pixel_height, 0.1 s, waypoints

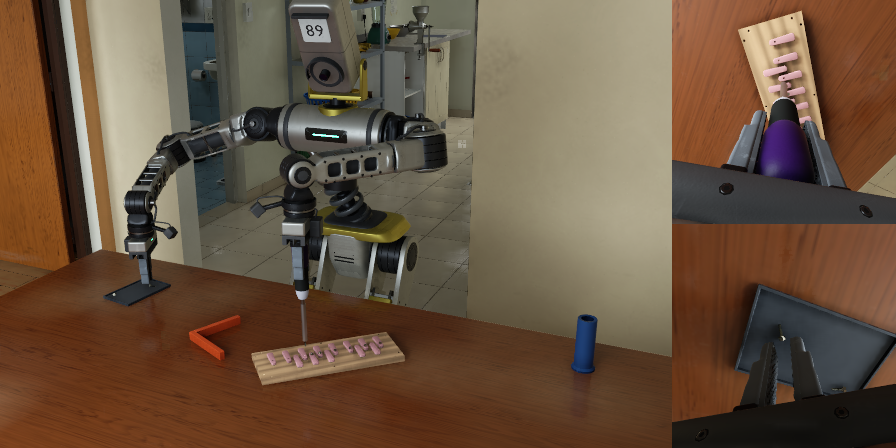R -518 798 1892, 0 100 0, -3 0 -100, 14. L -83 609 1469, 0 100 0, 19 0 98, 34. Base. Camera 829, -1 33 94, 100 2 0

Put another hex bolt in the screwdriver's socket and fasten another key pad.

R147276033500542500500 L301268222500500500490 B499500500
